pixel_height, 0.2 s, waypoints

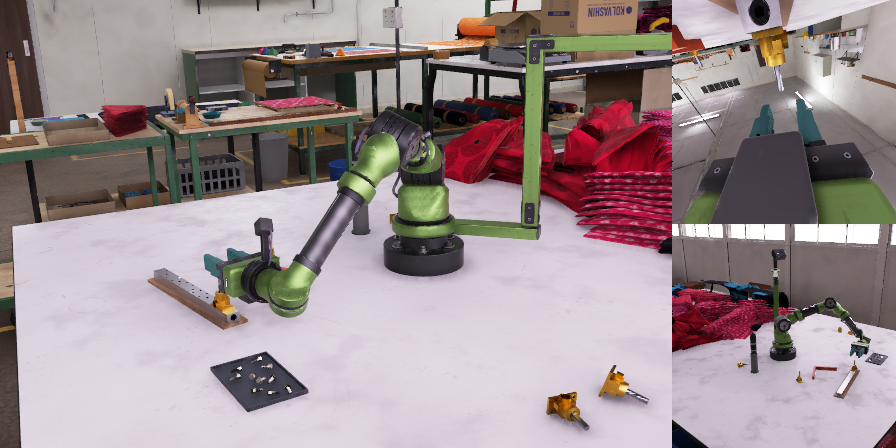R -221 426 1237, -60 0 80, -80 1 -60, 35. Camera 540, -1 29 96, 100 4 0

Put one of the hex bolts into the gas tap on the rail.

R220255123500498499500
